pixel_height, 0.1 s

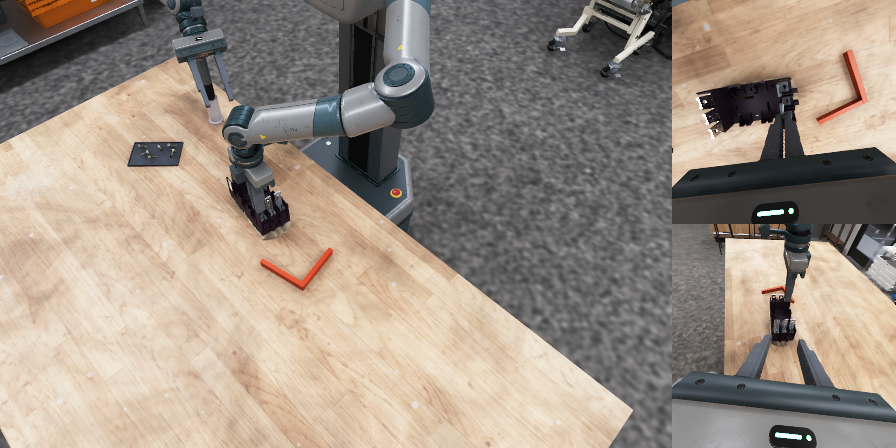R -305 854 1023, 32 63 -71, -91 0 -41, 50. L -193 974 765, 0 100 -1, 59 -1 -81, 4. Base. Camera 1083, 0 81 59, 100 0 0

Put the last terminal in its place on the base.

R217097230 L258204110500500501514 B500500500
